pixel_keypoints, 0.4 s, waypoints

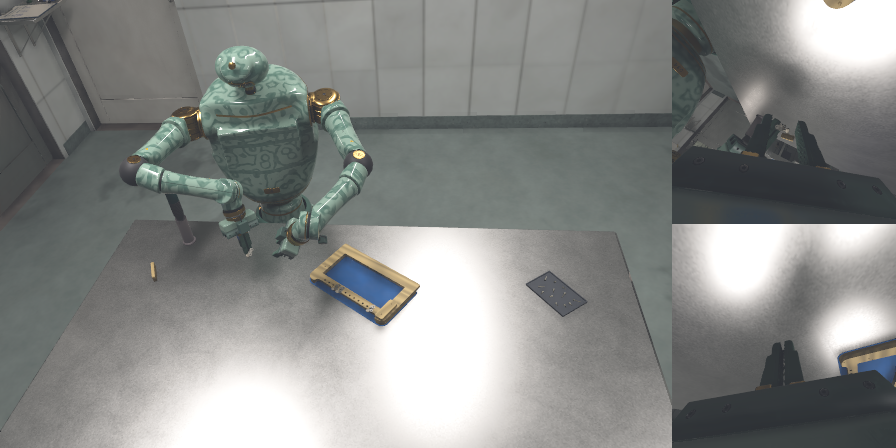R -284 83 1728, 23 87 43, 81 -42 42, 4. L -178 75 1661, -50 34 80, -20 85 -48, 33. Base. Camera 1282, -11 -74 -66

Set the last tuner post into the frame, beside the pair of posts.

R418484495428537490432534489 L456519504437548504440525504 B500500500
